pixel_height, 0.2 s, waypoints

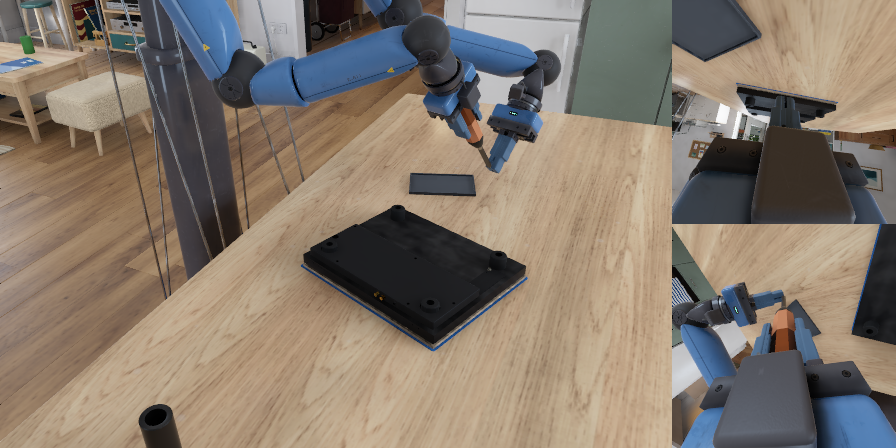R 228 412 1013, 44 79 43, -56 61 -56, 31. L 310 541 1096, -46 75 -47, 71 0 -71, 2. Base. Camera 638, -2 52 85, 100 4 0

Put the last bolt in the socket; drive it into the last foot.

R466122225500500500469 L493164097500500500498 B500500500
